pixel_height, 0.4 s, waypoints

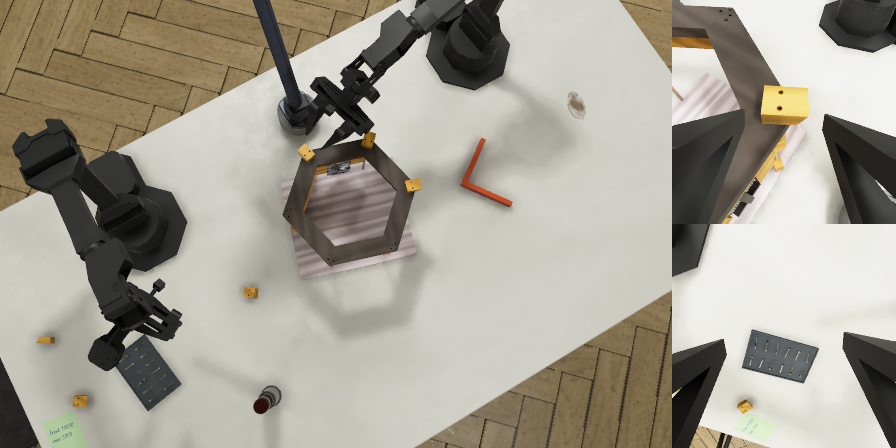R -344 1146 42, -1 100 -3, 87 -1 -50, 66. L -34 1186 409, -55 63 -55, -69 3 72, 44. Camera 1414, 0 98 19, 100 0 0

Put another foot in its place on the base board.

R156311266500497501500 L319136229502499499499
